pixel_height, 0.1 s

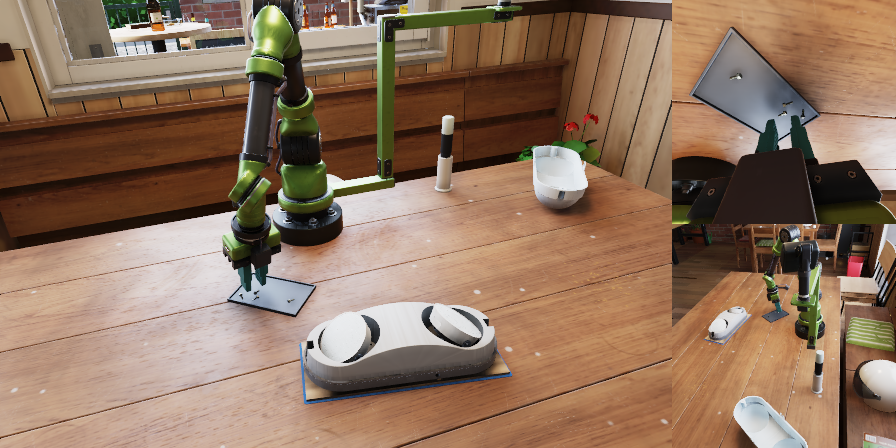R -186 523 731, -14 97 20, -82 0 -58, 21. Camera 556, -2 49 87, 100 5 0

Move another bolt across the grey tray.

R252281027500497500500
